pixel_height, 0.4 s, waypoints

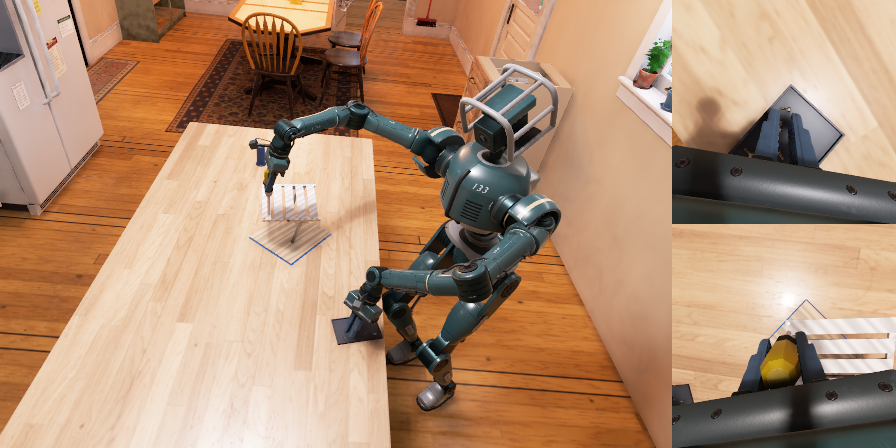R -155 893 1245, -28 96 -9, -31 0 95, 28. L 147 1148 850, -32 90 -30, -69 0 73, 12. Base. Camera 1180, 6 64 76, 100 -9 0

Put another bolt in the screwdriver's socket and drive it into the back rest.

R267186278500500500487 L349332021500500500500 B500500500
